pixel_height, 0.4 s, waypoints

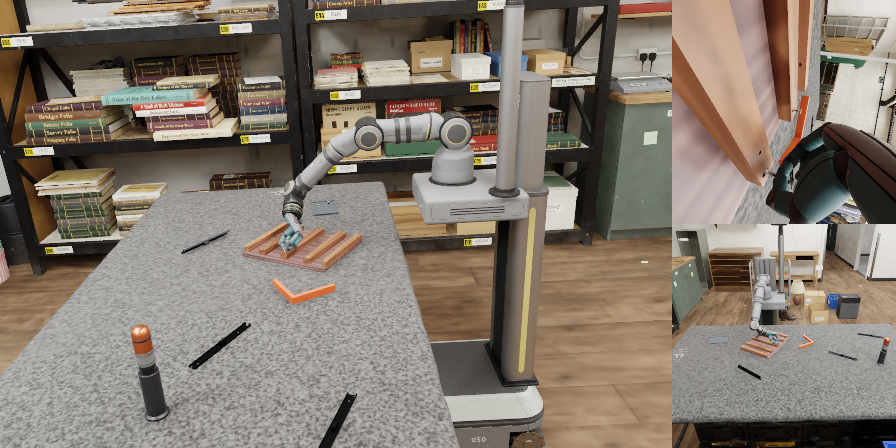R -205 703 1615, -59 64 -49, 64 0 -77, 0, tips 15 34 90, 16 44 92, 5 37 58. Base. Camera 743, -2 36 93, 100 6 0

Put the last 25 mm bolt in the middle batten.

R283249038t500501500i501498498m500500500
